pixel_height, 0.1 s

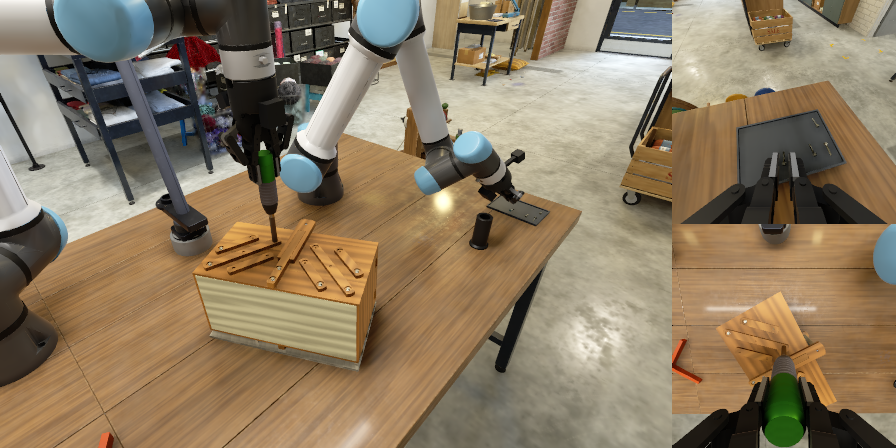R -130 283 589, 1 100 0, 70 0 72, 31. L 477 558 929, 62 70 35, 49 1 -87, 10. Camera 619, -1 57 82, 100 3 0

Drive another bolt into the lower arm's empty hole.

R264167332500500500490 L507197056509499486500
